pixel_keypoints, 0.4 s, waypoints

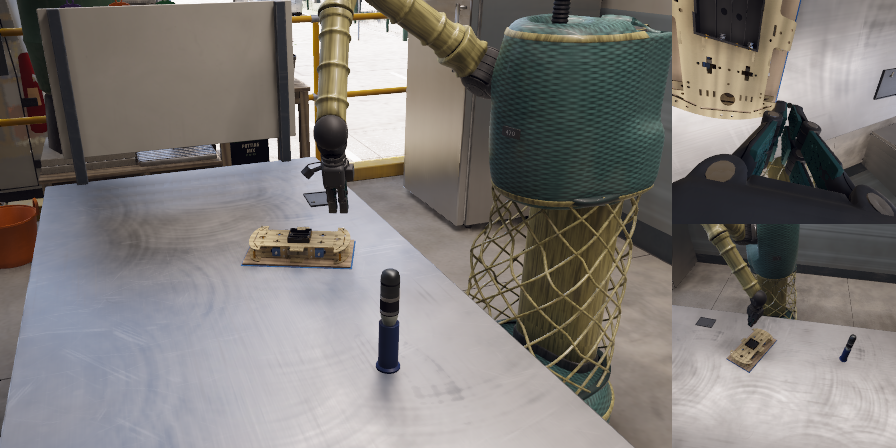R 7 -49 1737, 8 76 64, 11 -65 75, 6. Base. Camera 750, -1 -92 -39

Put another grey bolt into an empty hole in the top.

R516435457508498453510494450 B500500500
